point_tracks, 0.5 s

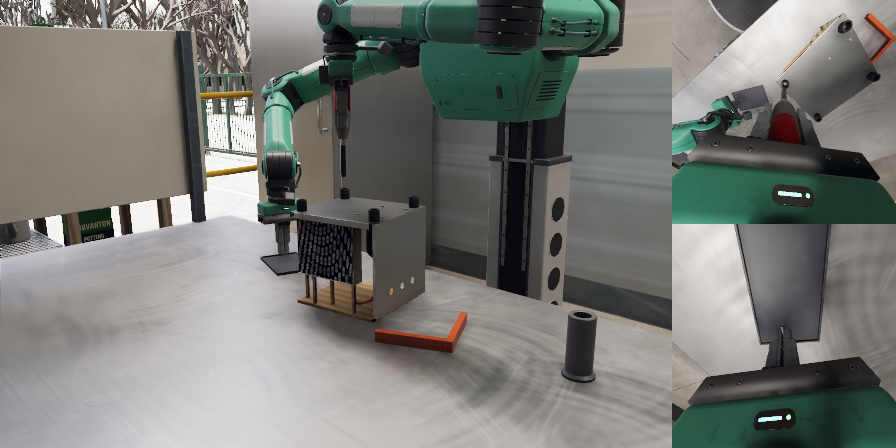R -132 62 1507, 2 97 23, -88 13 -46, 2. L 14 -212 1248, 3 97 24, -4 24 -97, 34. Camera 438, -3 -97 -24
0: (280.2, 200.6, 1.479)
1: (286.3, 247.1, 1.512)
2: (278.3, 248.4, 1.502)
10: (340.2, 60.3, 1.219)
11: (341.3, 121.4, 1.221)
12: (342.1, 119.5, 1.274)

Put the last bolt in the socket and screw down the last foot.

0: (280.4, 189.4, 1.473)
1: (288.8, 237.1, 1.495)
2: (281.2, 238.4, 1.486)
10: (337.4, 57.5, 1.228)
11: (338.5, 118.0, 1.235)
12: (339.3, 116.5, 1.278)
